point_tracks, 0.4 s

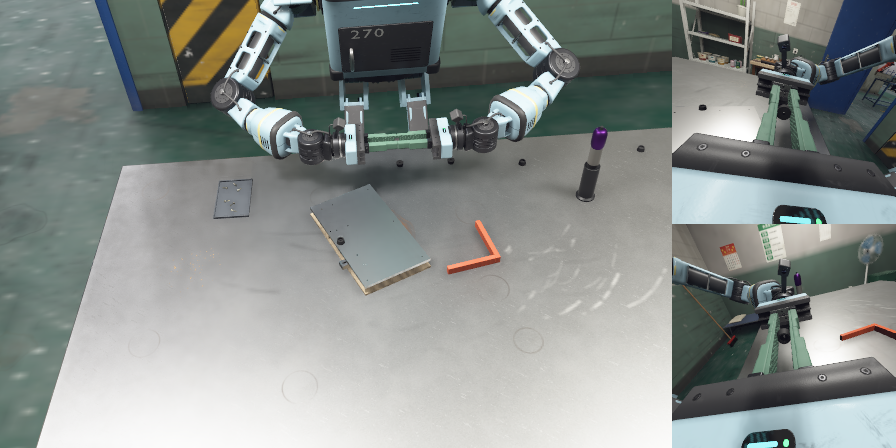R 145 -211 1776, 100 -6 -4, 2 71 -71, 18. L 169 -212 1776, -100 7 5, -2 -71 70, 19. Base. Camera 1287, -8 -70 -71
0: (344.9, 143.8, 1.781)
1: (391.2, 135.9, 1.790)
2: (392.3, 145.3, 1.763)
10: (448.3, 136.5, 1.770)
11: (400.5, 135.2, 1.789)
12: (401.8, 144.8, 1.762)
base: (0.000, 0.000, 0.000)

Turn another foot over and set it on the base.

0: (344.9, 143.8, 1.781)
1: (391.3, 136.1, 1.789)
2: (392.3, 145.0, 1.764)
10: (449.9, 136.7, 1.770)
11: (401.9, 133.9, 1.794)
12: (403.6, 146.7, 1.757)
